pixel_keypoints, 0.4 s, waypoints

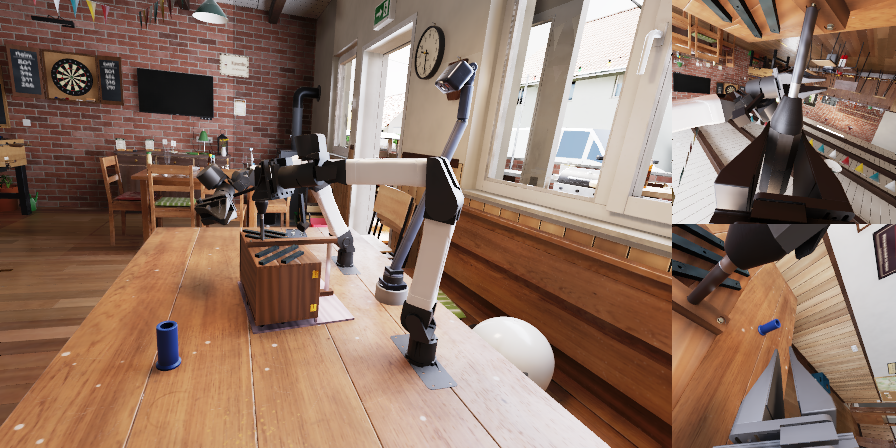R -300 -12 947, 4 54 -84, -26 -81 -53, 14. L -203 -71 942, -87 3 49, -47 19 -86, 34. Camera 483, 7 -97 -24

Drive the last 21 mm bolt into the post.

R398461500391500500386484500 L460454500418461505429457495
